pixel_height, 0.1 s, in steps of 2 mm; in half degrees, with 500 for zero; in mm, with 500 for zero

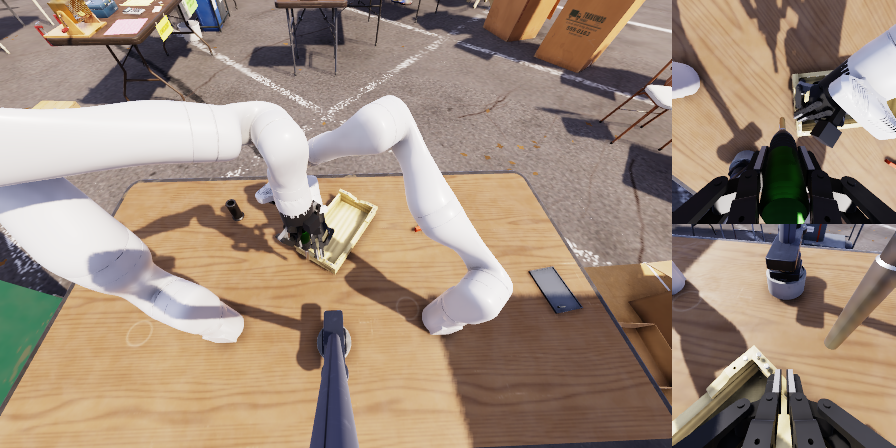R -57 720 356, 15 72 -68, -98 0 -21, 5. L -86 542 315, 1 100 2, 62 -2 78, 34. Camera 1573, 0 84 54, 100 0 0

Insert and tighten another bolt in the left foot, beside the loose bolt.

R318252422500500500502 L317232512500500499466
